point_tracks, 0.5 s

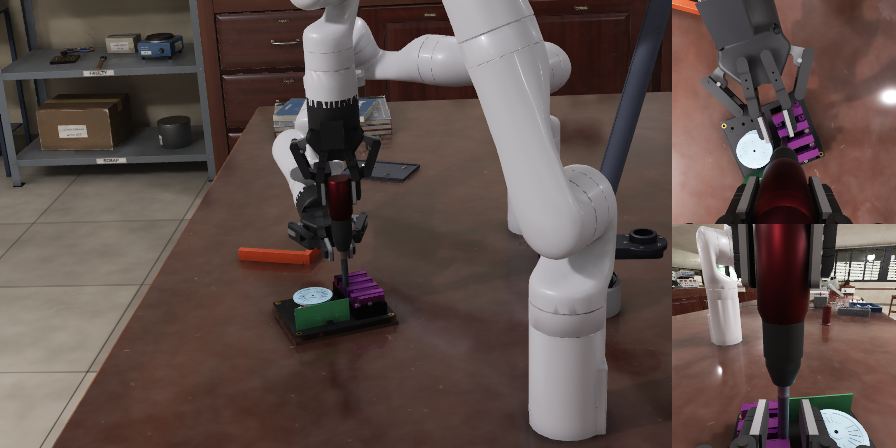R 2 35 1740, 22 50 -84, -97 14 -18, 24. L 4 -53 1662, 7 91 41, 100 -4 -8, 37. Camera 1524, -7 -93 -36
0: (320.2, 207.9, 1.840)
1: (350.3, 243.6, 1.744)
2: (322.9, 247.6, 1.736)
10: (332.2, 110.6, 1.612)
11: (357.2, 186.6, 1.659)
12: (318.7, 188.3, 1.664)

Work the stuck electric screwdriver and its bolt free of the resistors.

0: (320.2, 207.9, 1.840)
1: (350.3, 243.5, 1.743)
2: (322.9, 247.6, 1.736)
10: (331.6, 109.4, 1.611)
11: (353.8, 185.5, 1.659)
12: (321.8, 187.0, 1.663)
